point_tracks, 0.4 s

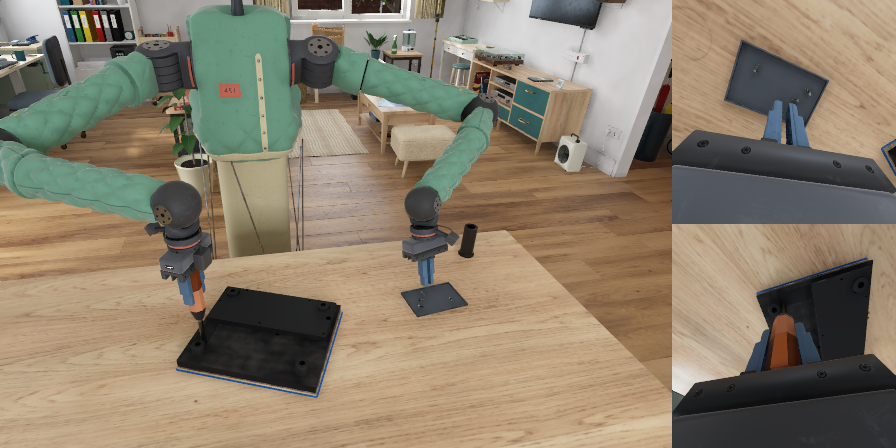R -293 143 893, -2 86 52, 26 -49 83, 31. L 239 147 1130, 12 95 30, -88 24 -42, 8. Base. Camera 758, 1 -86 -51
0: (184.0, 243.9, 0.831)
1: (186.6, 300.0, 0.872)
2: (199.9, 284.4, 0.914)
10: (423.4, 236.0, 1.094)
11: (421.8, 280.6, 1.124)
12: (430.1, 277.5, 1.136)
base: (0.000, 0.000, 0.000)

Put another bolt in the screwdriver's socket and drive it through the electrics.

0: (184.2, 246.3, 0.834)
1: (190.8, 297.3, 0.887)
2: (196.0, 291.1, 0.904)
10: (423.4, 236.0, 1.094)
11: (421.6, 280.6, 1.124)
12: (430.3, 277.4, 1.136)
